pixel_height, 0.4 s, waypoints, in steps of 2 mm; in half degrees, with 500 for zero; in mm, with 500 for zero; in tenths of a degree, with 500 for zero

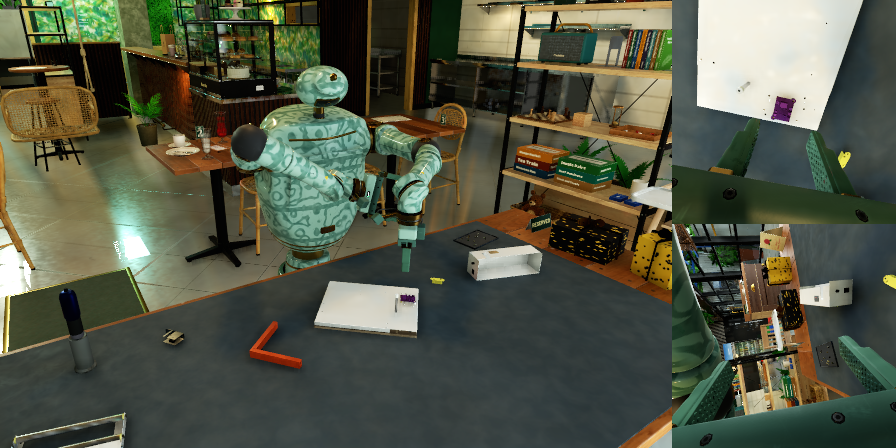R 189 485 1331, 96 26 13, -23 95 -19, 110. L 190 605 1161, 0 100 0, 18 0 98, 50. Base. Camera 1505, 0 39 92, 100 0 0

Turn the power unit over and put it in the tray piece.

R399199510501501500485 L405261450 B500500500
